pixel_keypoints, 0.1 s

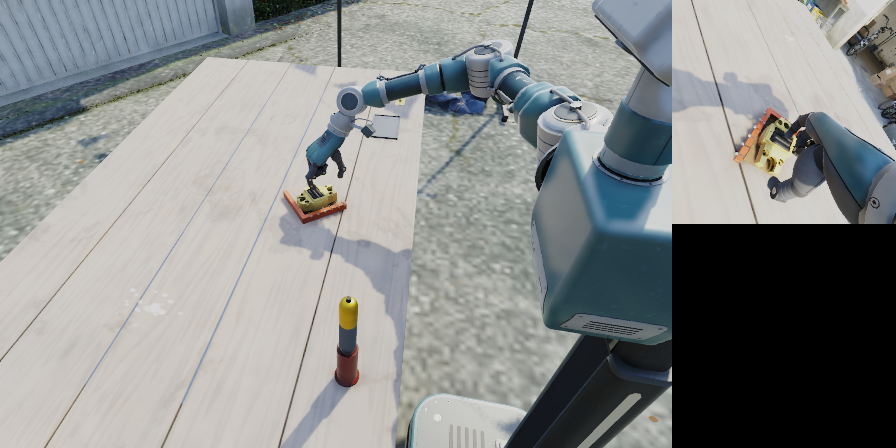R -24 -115 1156, 9 70 71, -87 40 -28, 44, tips 14 7 120, 15 87 121, 6 44 74, -9 40 66, -21 39 60. Base. Camera 1538, -1 -73 -69

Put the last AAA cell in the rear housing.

R486378499502426501480441500t501500500i500499500m500500500r500500500l500500500 B500500500
